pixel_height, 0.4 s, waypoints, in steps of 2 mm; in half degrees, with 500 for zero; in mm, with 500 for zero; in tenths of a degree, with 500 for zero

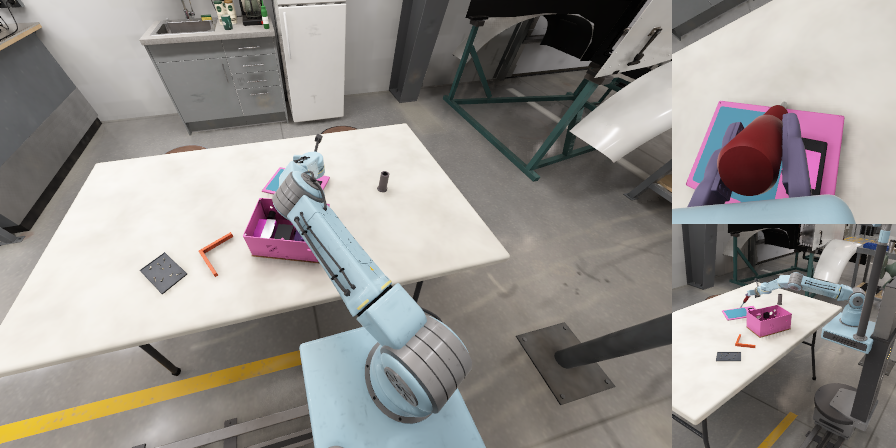R -97 650 876, -7 50 86, 100 9 3, 34. Base. Camera 1561, 0 78 63, 100 0 0

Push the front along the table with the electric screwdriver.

R304161459490500498466 B500500500
